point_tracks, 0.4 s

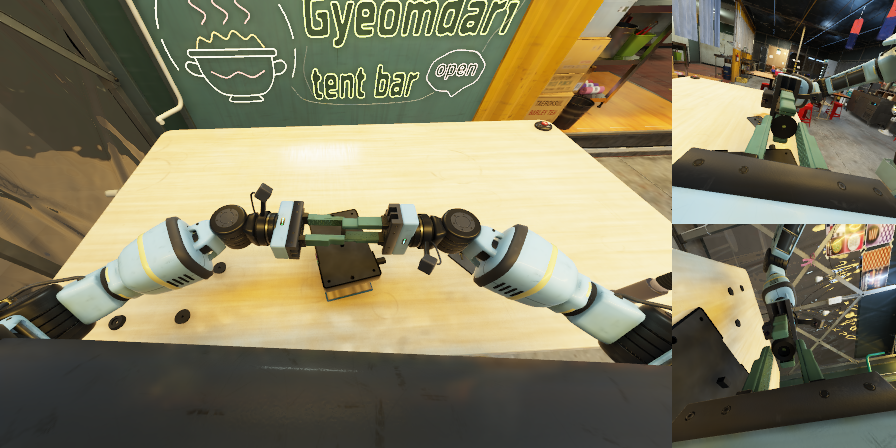R 24 13 443, -100 -1 2, -1 -60 -80, 33. L 5 13 443, 100 3 -2, -4 80 -60, 34. Base. Camera 576, 0 -60 -80
0: (408.0, 230.1, 0.441)
1: (346.5, 236.8, 0.464)
2: (347.5, 221.3, 0.422)
10: (277.3, 227.7, 0.446)
11: (337.1, 240.9, 0.427)
12: (337.9, 218.6, 0.459)
base: (0.000, 0.000, 0.000)

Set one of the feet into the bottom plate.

0: (408.2, 230.1, 0.441)
1: (346.7, 236.4, 0.463)
2: (347.6, 221.7, 0.423)
10: (277.2, 227.6, 0.446)
11: (336.9, 245.3, 0.421)
12: (338.0, 214.8, 0.465)
